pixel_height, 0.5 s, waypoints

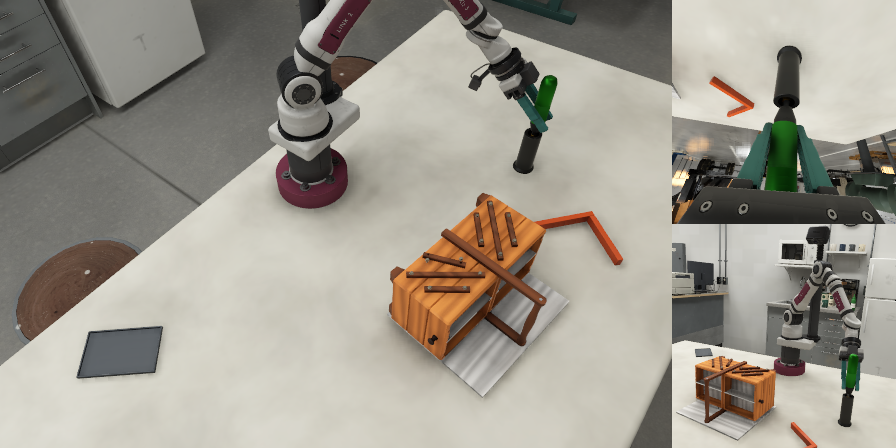R 411 773 894, 60 74 -31, 46 0 89, 33. Camera 921, -5 78 63, 100 6 0

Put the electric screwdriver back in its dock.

R541126129500500500469
